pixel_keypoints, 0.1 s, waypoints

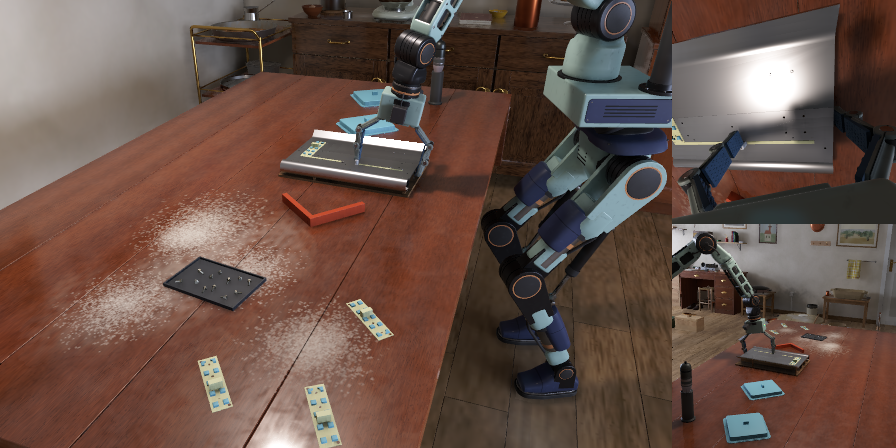R 123 -136 1312, -16 84 52, 96 26 -12, 138. Base. Camera 554, 0 -87 -49

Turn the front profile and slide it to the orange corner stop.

R562341507521401501581422509 B500500500
